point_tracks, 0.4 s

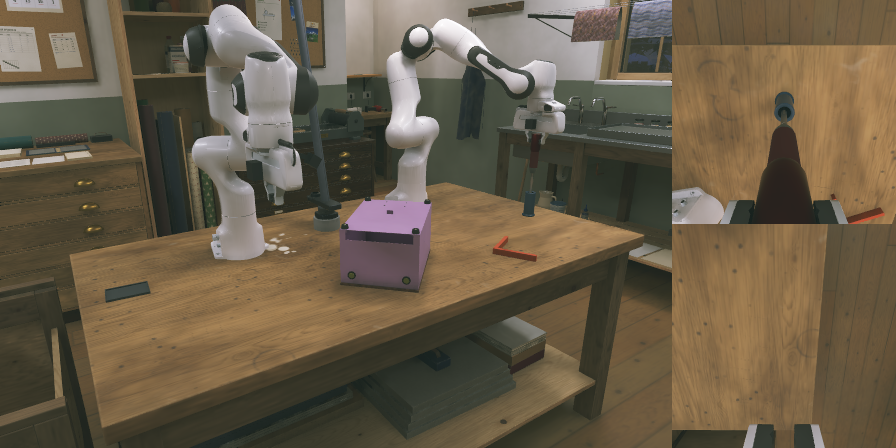R -127 -56 1010, 3 95 32, 51 26 -82, 13. L 756 -317 1819, 2 95 32, 51 26 -82, 36. Camera 592, -3 -95 -32
0: (270.3, 138.8, 0.972)
1: (271.2, 194.6, 1.024)
2: (277.7, 197.9, 0.997)
10: (538.7, 106.6, 1.781)
11: (541.6, 140.0, 1.796)
12: (528.9, 138.3, 1.842)

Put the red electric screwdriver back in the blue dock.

0: (270.3, 138.8, 0.972)
1: (271.3, 194.6, 1.024)
2: (277.7, 197.8, 0.997)
10: (537.0, 121.2, 1.798)
11: (538.8, 154.1, 1.817)
12: (528.4, 152.3, 1.855)
